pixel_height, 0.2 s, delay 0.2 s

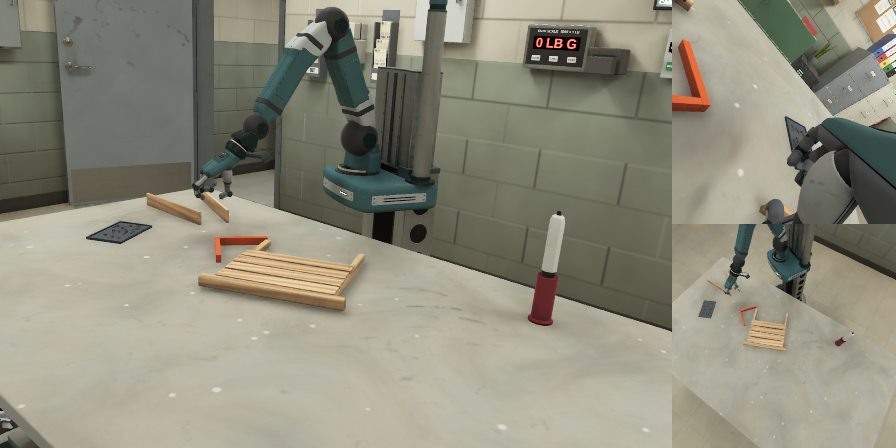R -311 424 1539, -16 99 3, -74 -10 -66, 27, tips 16 18 106, 16 77 107, 7 43 74. Base. Camera 501, 2 29 96, 100 -6 0

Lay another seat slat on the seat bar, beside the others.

R210193069508516498501t499500500i500501500m500500500 B500500500
